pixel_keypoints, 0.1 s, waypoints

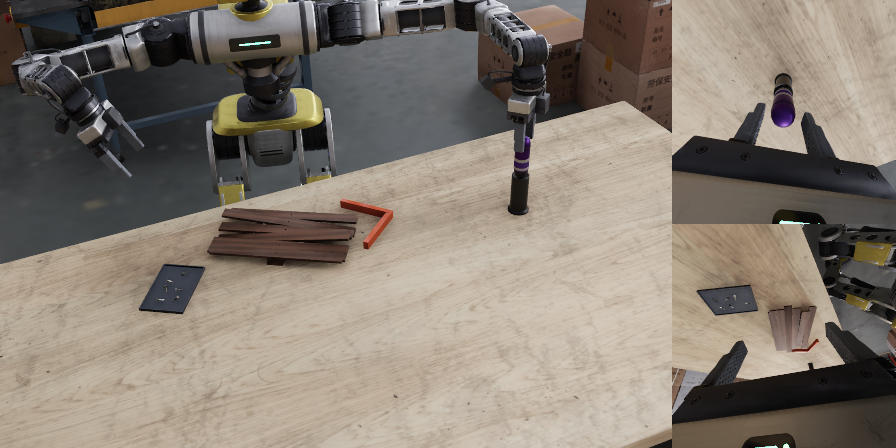R -436 -138 1782, 55 68 48, 3 -59 81, 110. L 409 -183 1822, 7 80 59, 49 -54 68, 51. Base. Camera 1139, -7 -81 -59

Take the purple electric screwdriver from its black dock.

R257339499288427499302378500 L687334519689393518678417518 B500500500
